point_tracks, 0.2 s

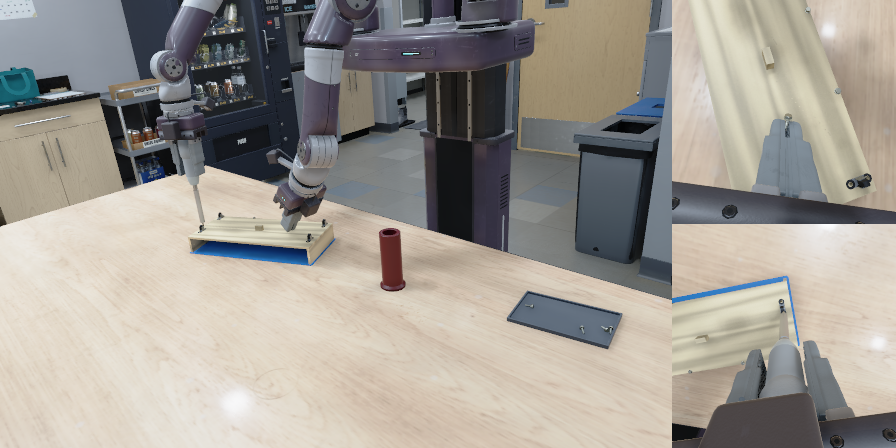R -328 -123 1147, 10 92 37, -92 -6 39, 35. L -103 -2 1111, -31 61 73, 73 -33 59, 2. Base. Camera 487, -10 -92 -39
0: (178.5, 115.2, 1.102)
1: (199.9, 168.6, 1.136)
2: (180.0, 168.2, 1.158)
10: (302.4, 185.8, 1.024)
11: (291.7, 220.5, 1.118)
12: (283.9, 223.8, 1.105)
base: (0.000, 0.000, 0.000)

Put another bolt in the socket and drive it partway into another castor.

0: (178.6, 115.9, 1.102)
1: (193.5, 169.1, 1.143)
2: (186.3, 168.9, 1.151)
10: (302.5, 185.8, 1.024)
11: (291.5, 220.6, 1.117)
12: (284.3, 223.6, 1.105)
